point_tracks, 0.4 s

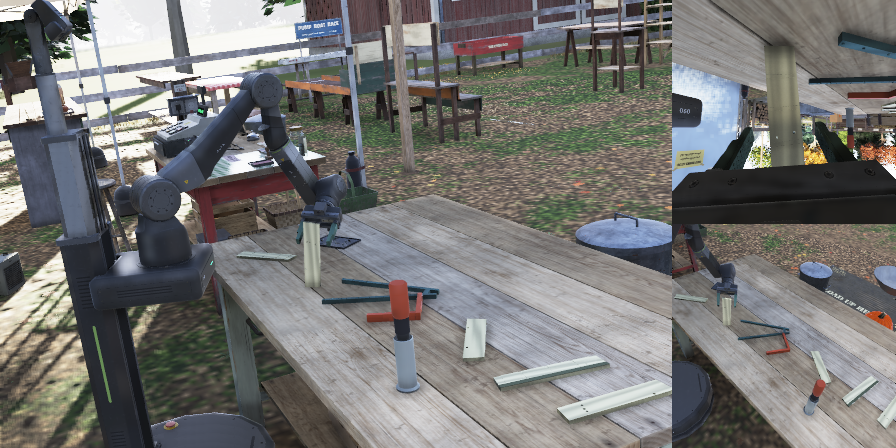R -63 45 2110, -22 69 -69, 97 7 -25, 78. Base. Camera 740, -11 -96 -27
0: (322.9, 210.5, 2.193)
1: (296.4, 237.8, 2.122)
2: (329.6, 240.2, 2.098)
base: (0.000, 0.000, 0.000)

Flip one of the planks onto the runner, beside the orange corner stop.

0: (324.4, 223.5, 2.220)
1: (296.9, 241.1, 2.129)
2: (329.9, 243.5, 2.105)
